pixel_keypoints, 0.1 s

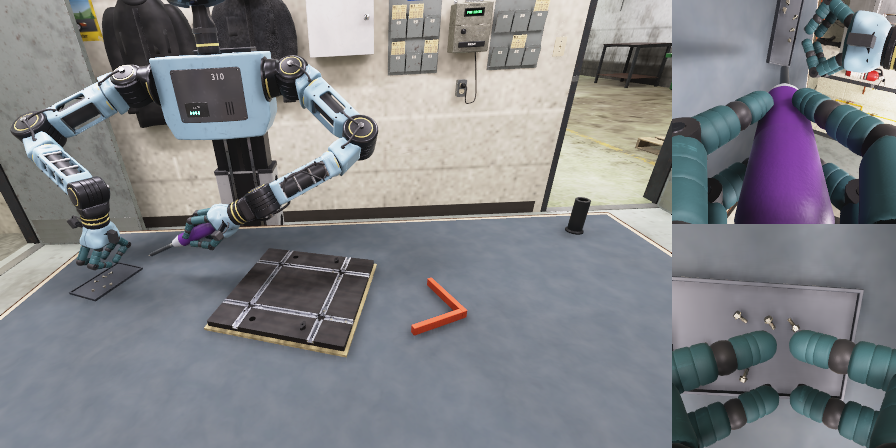R -618 112 957, -13 85 52, 28 -47 84, 6, tips 19 -11 109, 19 11 109, -19 11 109, -19 -11 109. L -370 28 919, -88 38 29, -47 -76 -45, 10, tips 21 12 130, 19 -14 130, -19 -7 128, -19 7 128. Base. Camera 548, -5 -89 -46

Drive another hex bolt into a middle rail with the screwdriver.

R254513476259574477271564483t500500500i500500500m500500500r500500500 L404461470369493485375503474t498487494i498521490m498515492r500486492 B500500500
